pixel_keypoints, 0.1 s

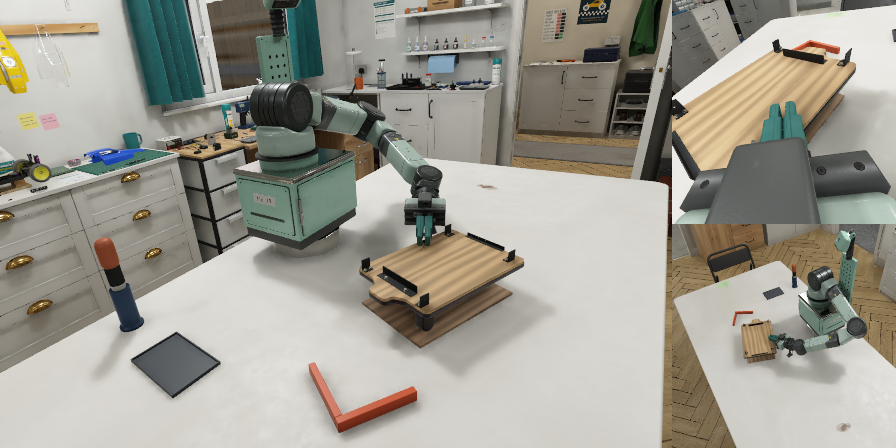R 195 31 905, -19 62 -76, -97 -2 23, 6. Camera 517, -8 -91 -41

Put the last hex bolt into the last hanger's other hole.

R588466492591513494582513493
